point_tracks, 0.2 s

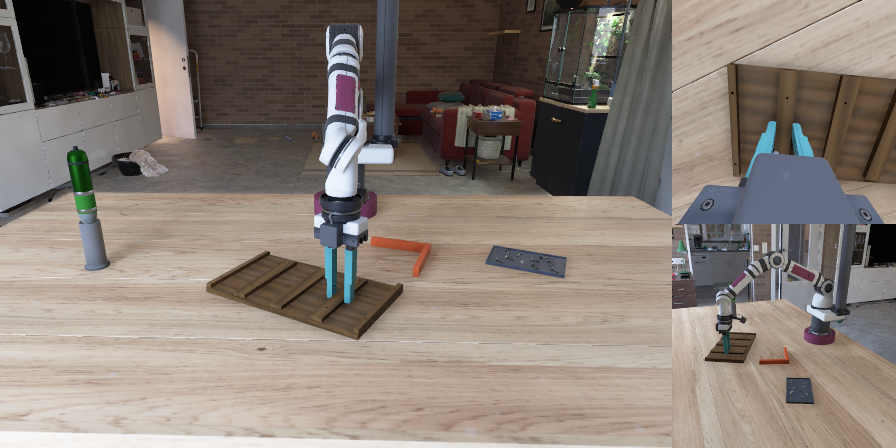R 8 118 815, 0 94 33, -86 -17 47, 23. Camera 410, 0 -94 -34
0: (340.1, 225.8, 0.775)
1: (350.5, 294.8, 0.805)
2: (328.8, 288.9, 0.825)

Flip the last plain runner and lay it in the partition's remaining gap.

0: (340.0, 227.0, 0.776)
1: (354.3, 297.0, 0.802)
2: (325.1, 289.0, 0.829)
